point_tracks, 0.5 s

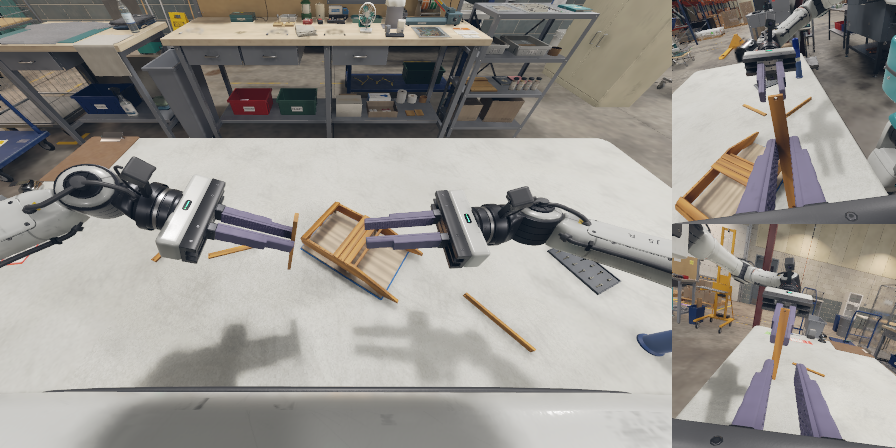R 63 16 393, -99 7 10, -1 -83 56, 27. L -85 26 387, 91 26 33, -1 80 -60, 16. Base. Head 0 52. Camera 589, 0 -62 -79
0: (442.2, 227.0, 0.381)
1: (372.4, 243.7, 0.380)
2: (369.8, 221.0, 0.406)
10: (210.0, 219.3, 0.347)
11: (284.3, 246.7, 0.376)
12: (287.3, 229.4, 0.398)
base: (0.000, 0.000, 0.000)
head: (0.002, 0.907)

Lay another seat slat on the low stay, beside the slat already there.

0: (425.8, 232.3, 0.375)
1: (354.9, 243.9, 0.361)
2: (353.4, 221.3, 0.389)
10: (248.0, 213.9, 0.338)
11: (325.8, 232.8, 0.349)
12: (326.3, 217.1, 0.369)
head: (0.003, 0.909)
